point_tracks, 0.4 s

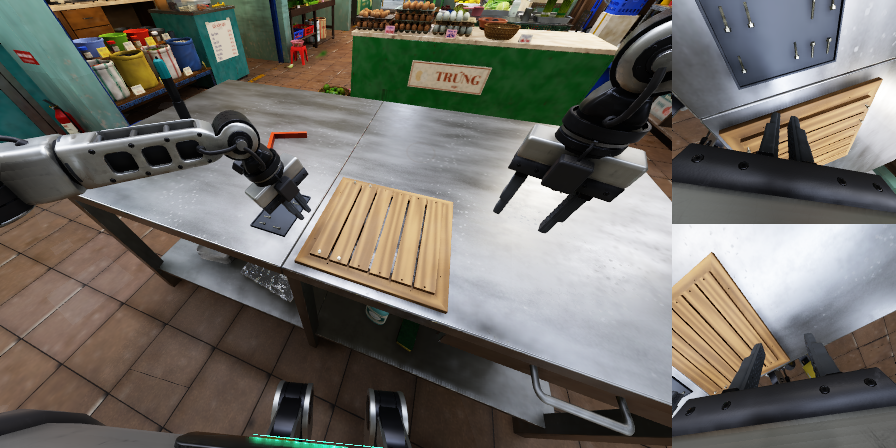R 295 -16 360, 0 66 75, 77 47 -42, 54. L -77 -29 516, 38 52 76, 64 -74 19, 12. Base. Head 4 48. Camera 1189, 0 -66 -75
0: (584.4, 142.4, 0.270)
1: (497.1, 202.8, 0.376)
2: (550.0, 224.3, 0.344)
10: (269.0, 173.4, 0.424)
11: (305.8, 204.8, 0.519)
12: (296.2, 215.2, 0.513)
base: (0.000, 0.000, 0.000)
head: (0.077, 0.844)

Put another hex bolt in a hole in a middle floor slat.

0: (584.2, 142.4, 0.271)
1: (497.0, 202.8, 0.376)
2: (550.0, 224.3, 0.345)
10: (247.8, 156.6, 0.495)
11: (289.8, 189.4, 0.566)
12: (283.1, 199.1, 0.552)
head: (0.074, 0.844)
